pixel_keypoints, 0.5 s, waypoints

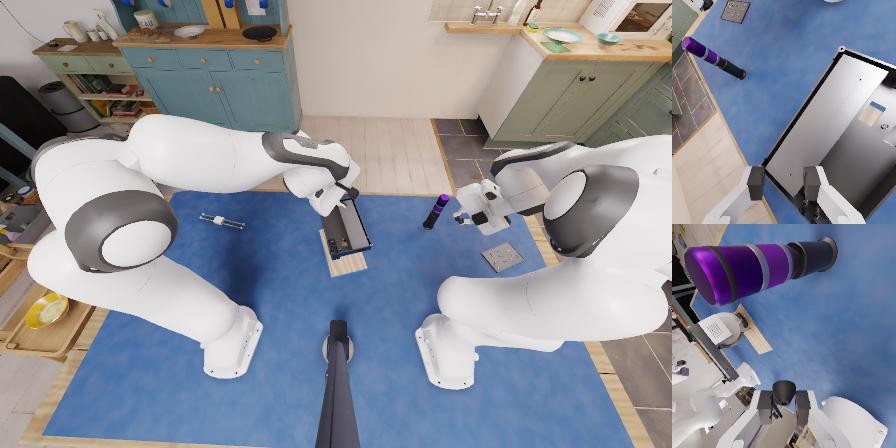R 443 -20 849, -66 37 66, 68 68 29, 18. L 38 -86 815, 58 51 63, -59 80 -11, 33. Camera 901, 0 -55 -83

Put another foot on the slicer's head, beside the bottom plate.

R612444476572456449575464456 L479418545506455487512436502
